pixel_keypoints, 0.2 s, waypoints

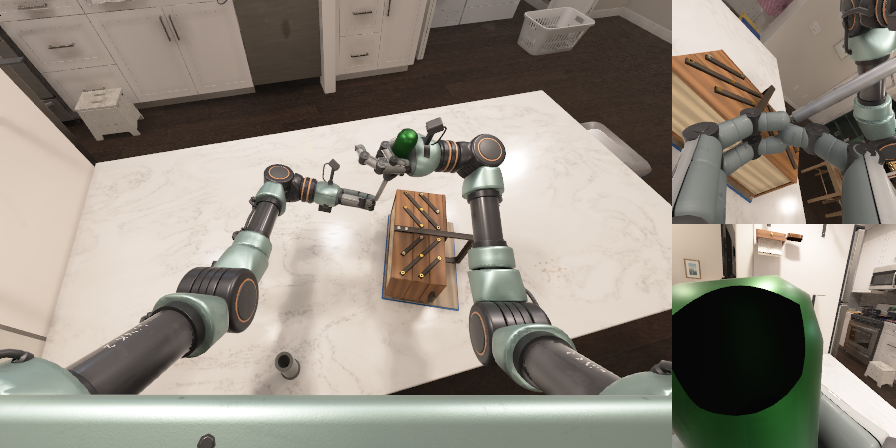R 42 -132 538, -99 -2 -12, -3 -90 44, 0, tips 0 6 136, 12 -31 59, -12 -31 61. L 95 -47 701, 98 20 6, 3 16 -99, 0, tips 0 5 129, 12 -4 130, -12 -4 130. Base. Head 0 56. Camera 785, 0 -56 -83

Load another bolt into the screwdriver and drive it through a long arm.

R584395498522398499522385499t500508497i498542461m502542459 L490453499t500498499i500503499m500501499 B500500500 E500500
